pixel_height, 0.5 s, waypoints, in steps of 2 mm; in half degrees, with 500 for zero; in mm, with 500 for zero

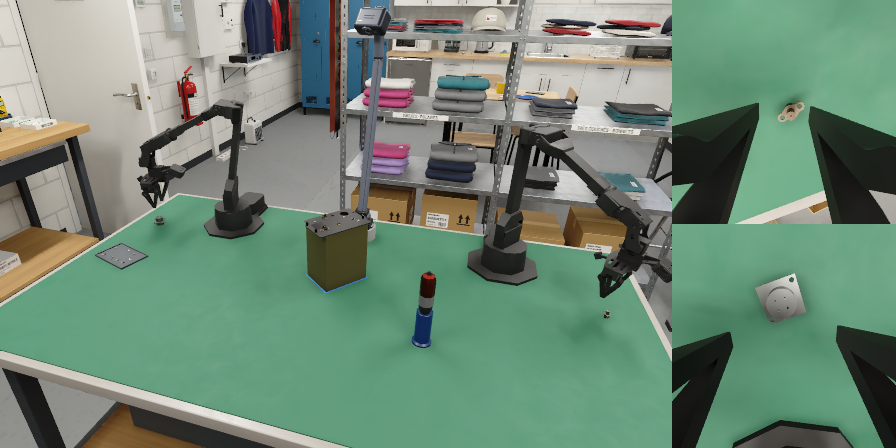R -643 656 1467, -1 100 1, 4 -1 100, 62. L 702 670 934, -7 100 4, 75 3 67, 30. Camera 1507, 0 45 89, 100 0 0

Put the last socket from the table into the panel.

R158201426500500500500 L609297411519454532489
